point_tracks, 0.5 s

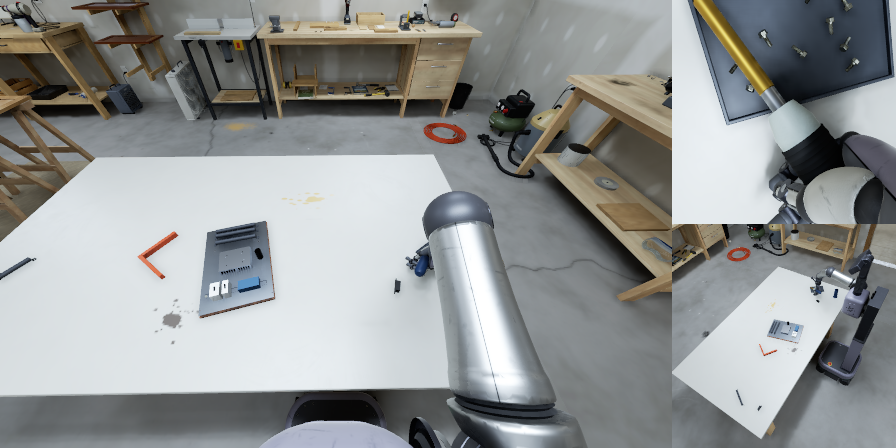R 237 111 744, -74 20 65, 48 83 29, 0, tips 14 55 98, 18 60 104, 4 32 101, -10 45 101. Base. Head 0 50. Camera 1434, 0 -65 -76
0: (447.9, 252.9, 0.666)
1: (407.5, 255.0, 0.741)
2: (409.9, 259.9, 0.746)
3: (0.014, 0.055, 0.098)
4: (0.018, 0.060, 0.104)
5: (0.004, 0.032, 0.101)
6: (-0.010, 0.045, 0.101)
base: (0.000, 0.000, 0.000)
head: (-0.001, 0.866)

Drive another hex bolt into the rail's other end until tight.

0: (448.8, 256.4, 0.669)
1: (407.6, 253.7, 0.740)
2: (409.3, 258.5, 0.748)
3: (0.017, 0.069, 0.090)
4: (0.017, 0.052, 0.103)
5: (0.004, 0.028, 0.100)
6: (-0.010, 0.046, 0.101)
